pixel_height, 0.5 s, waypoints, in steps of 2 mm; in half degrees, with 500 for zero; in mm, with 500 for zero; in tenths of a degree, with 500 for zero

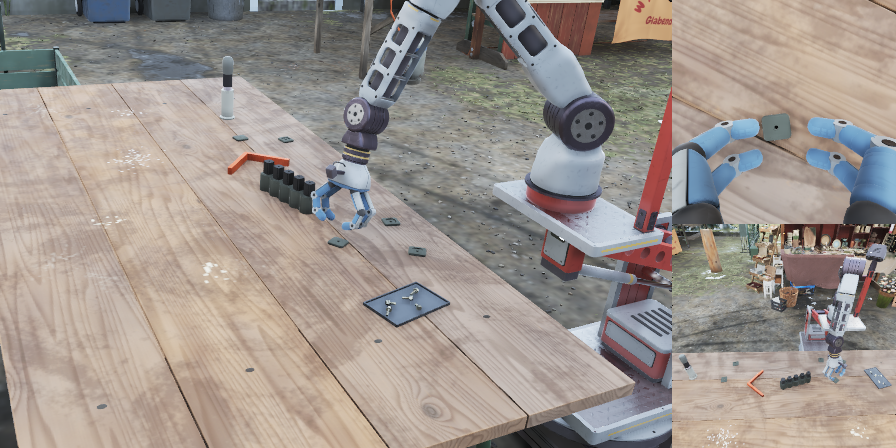R 58 744 1526, -18 95 -25, -80 0 60, 47, tips 18 -32 130, 18 31 130, -18 31 130, -18 -32 130. Base. Camera 1544, 3 44 90, 100 -7 0

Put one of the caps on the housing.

R332232395499488501499t500500500i500500500m500500500r500500500
